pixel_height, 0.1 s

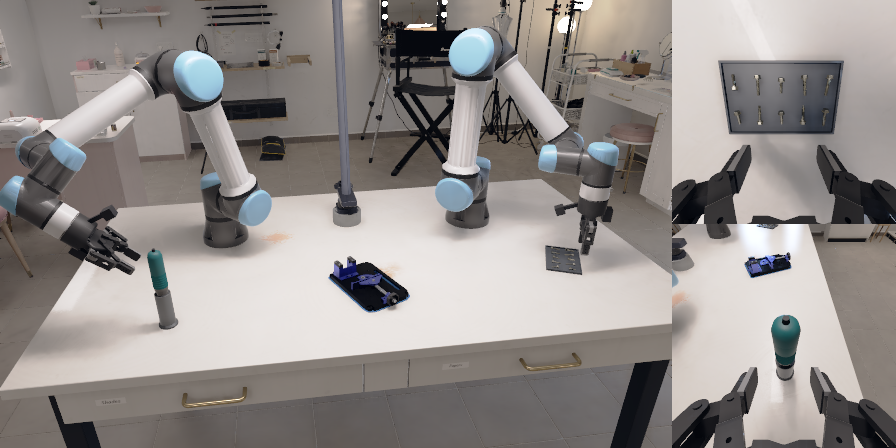R -509 594 1053, 73 67 9, 12 0 -99, 58. L 708 722 1318, 0 100 0, 33 0 95, 71. Camera 785, -1 44 90, 100 3 0

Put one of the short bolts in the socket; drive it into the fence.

R137264177500500500500 L583243063
